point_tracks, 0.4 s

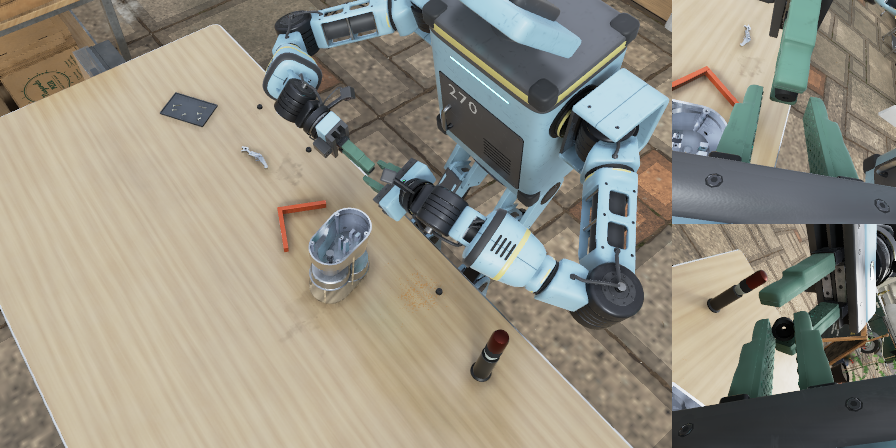R 64 -118 1215, 72 67 -17, -6 -18 -98, 16. L 82 -102 1209, -50 -38 78, 68 -73 8, 32. Base. Camera 1327, 0 -56 -83
0: (324.4, 127.0, 1.235)
1: (366.7, 167.5, 1.233)
2: (366.5, 162.6, 1.197)
10: (411.1, 192.8, 1.116)
11: (384.2, 163.4, 1.211)
12: (366.7, 182.0, 1.207)
base: (0.000, 0.000, 0.000)

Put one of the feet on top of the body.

0: (324.5, 127.0, 1.235)
1: (366.8, 166.5, 1.224)
2: (366.7, 163.8, 1.205)
10: (415.2, 195.5, 1.106)
11: (387.7, 165.6, 1.202)
12: (370.2, 184.3, 1.197)
